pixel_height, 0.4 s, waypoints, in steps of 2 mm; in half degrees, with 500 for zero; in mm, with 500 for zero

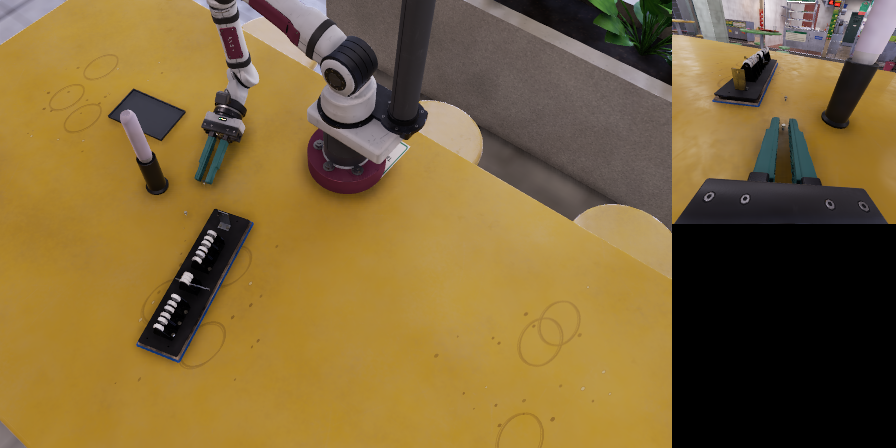R -276 1100 785, -30 30 -90, -95 0 32, 13. Camera 1875, 0 85 52, 100 0 0

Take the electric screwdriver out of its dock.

R204164400501498500500
